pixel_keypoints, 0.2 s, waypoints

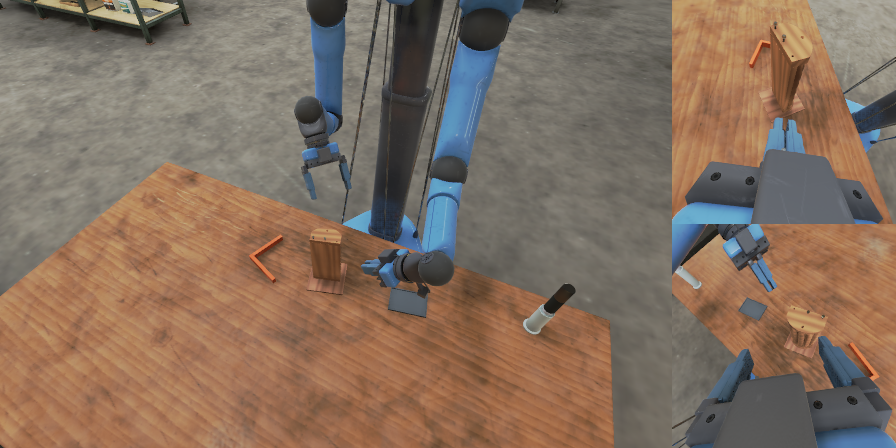R -15 -95 971, 26 95 15, -92 30 -25, 94. L 88 117 929, -58 9 81, 66 -54 53, 6. Base. Camera 1724, -1 -65 -76

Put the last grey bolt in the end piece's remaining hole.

R482385500 L557555506521541487517547491 B500500500
